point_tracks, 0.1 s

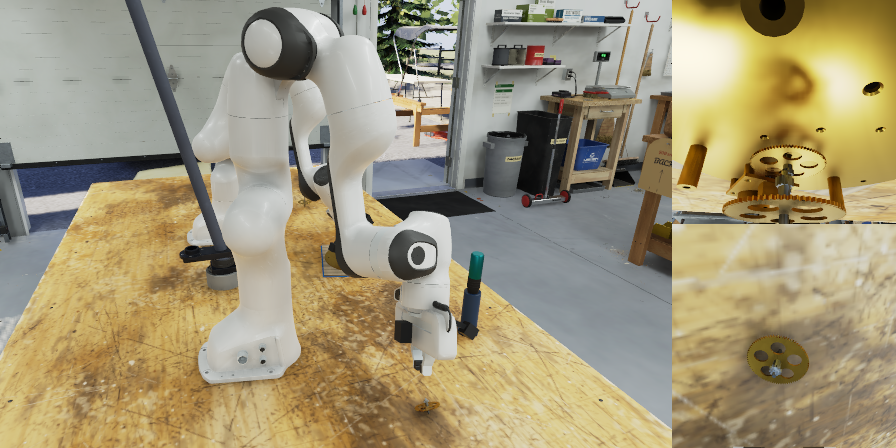R 161 264 873, -5 100 -3, 23 -2 -97, 18. L 91 57 1462, 45 69 57, -53 -31 79, 4. Camera 654, 0 -93 -37
0: (424.1, 300.1, 0.877)
1: (417.2, 361.8, 0.892)
2: (425.4, 367.4, 0.855)
10: (347.6, 214.1, 1.394)
11: (362.0, 239.8, 1.471)
12: (366.4, 242.4, 1.453)

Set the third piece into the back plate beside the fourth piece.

0: (423.8, 308.7, 0.880)
1: (417.5, 370.2, 0.895)
2: (427.1, 375.9, 0.859)
10: (347.7, 214.0, 1.394)
11: (362.4, 240.0, 1.469)
12: (366.1, 242.1, 1.454)
